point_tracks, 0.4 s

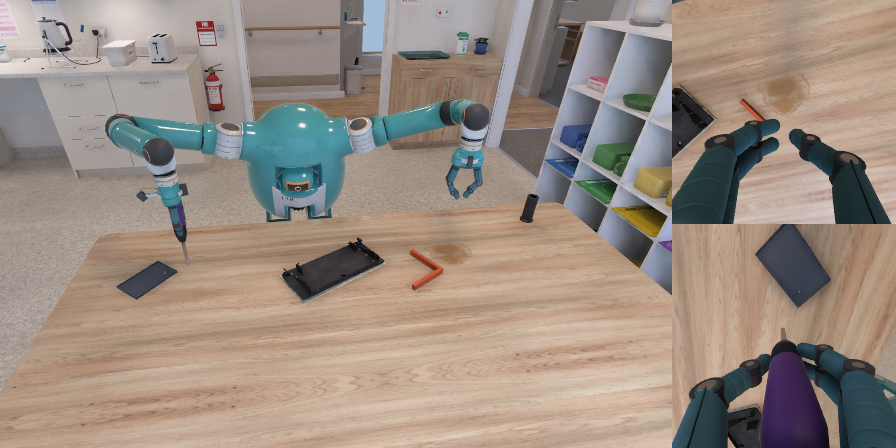R -453 10 1152, 1 84 54, -34 -51 79, 25, tips 0 -20 143, 12 21 146, -12 22 146. L 382 -95 1212, 0 84 55, 99 7 -11, 10, tips 0 14 146, 12 -12 146, -12 -13 147. Base. Camera 1586, 0 -84 -55
0: (168.5, 190.0, 1.087)
1: (178.7, 230.6, 1.134)
2: (178.2, 222.7, 1.170)
3: (0.000, -0.020, 0.143)
4: (0.012, 0.021, 0.146)
5: (-0.012, 0.022, 0.146)
10: (467.5, 155.1, 1.146)
11: (465.4, 192.0, 1.210)
12: (455.4, 191.4, 1.213)
13: (0.000, 0.014, 0.146)
14: (0.012, -0.012, 0.146)
15: (-0.012, -0.013, 0.147)
base: (0.000, 0.000, 0.000)

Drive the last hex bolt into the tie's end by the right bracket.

0: (143.5, 194.2, 1.097)
1: (154.9, 232.2, 1.156)
2: (155.8, 226.3, 1.179)
3: (0.000, 0.006, 0.130)
4: (0.012, -0.003, 0.136)
5: (-0.012, -0.002, 0.136)
10: (467.4, 155.1, 1.146)
11: (465.4, 192.0, 1.210)
12: (455.5, 191.4, 1.213)
13: (0.000, 0.014, 0.145)
14: (0.012, -0.013, 0.146)
15: (-0.012, -0.012, 0.147)
